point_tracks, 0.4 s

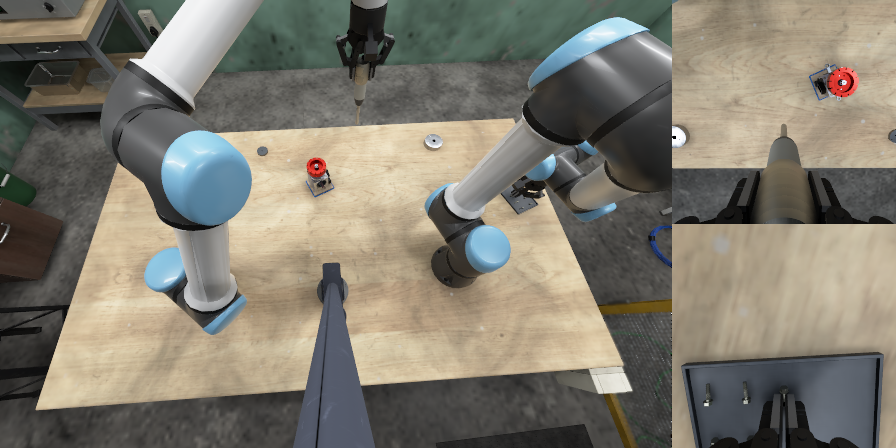R 689 -121 928, -1 38 92, -38 -86 35, 2. L 67 -393 625, 0 38 93, -100 6 -2, 37. Camera 839, 0 -38 -92
0: (541.6, 173.1, 0.817)
1: (518.6, 193.5, 0.924)
2: (514.9, 188.8, 0.932)
10: (366.7, 14.4, 0.514)
11: (349.9, 69.8, 0.624)
12: (372.2, 68.8, 0.626)

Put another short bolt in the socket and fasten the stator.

0: (543.0, 171.1, 0.808)
1: (519.1, 191.8, 0.915)
2: (515.7, 187.4, 0.922)
10: (366.7, 13.7, 0.513)
11: (351.7, 69.2, 0.623)
12: (370.3, 68.4, 0.624)
